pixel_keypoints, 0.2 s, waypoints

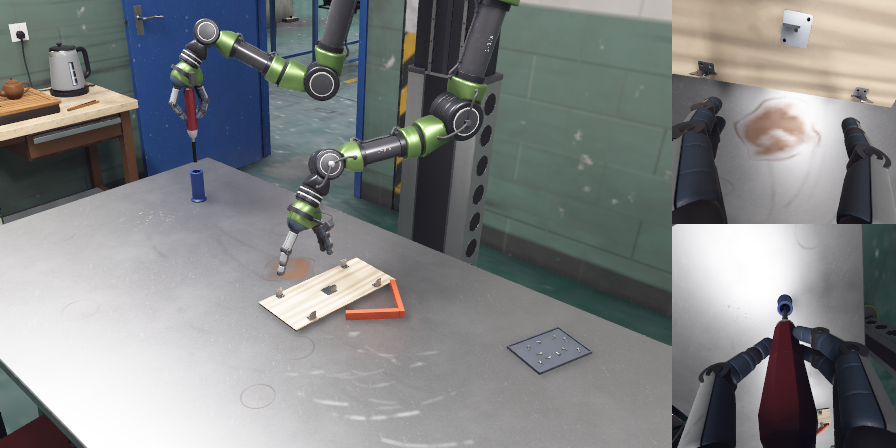R -420 -314 1821, -2 89 46, 82 -25 51, 19, tips 0 -18 145, 12 18 146, -12 18 146. L -76 83 1525, -2 89 46, -70 32 -64, 126, tips 0 75 145, 12 -74 147, -12 -74 146. Base. Camera 836, 2 -89 -46

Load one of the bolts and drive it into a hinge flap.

R352268495351330499359329495t500518493i500484494m500483493 L468483500t500499499i500500500m500500500 B500500500
